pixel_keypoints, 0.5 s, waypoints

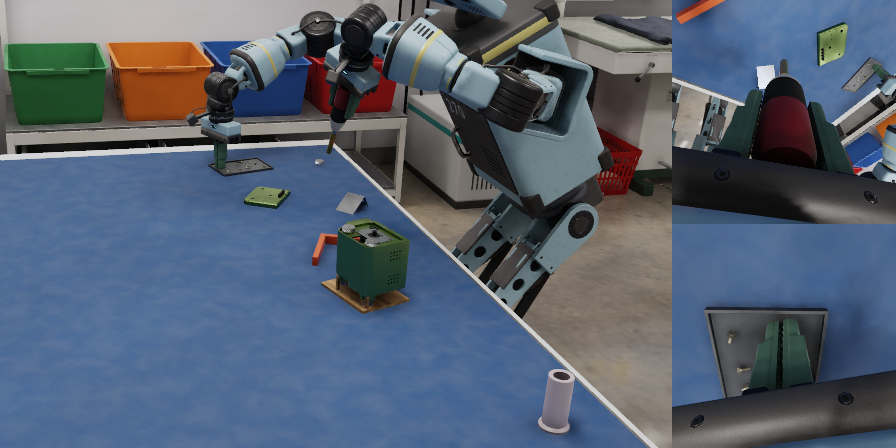R -309 -161 2490, -6 92 38, -72 -30 63, 2. L 12 -244 1928, -20 63 75, -69 -64 35, 37. Base. Camera 807, 5 -93 -37

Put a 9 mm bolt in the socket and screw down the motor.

R385340499388407498381403500 L517257499501318496508326503
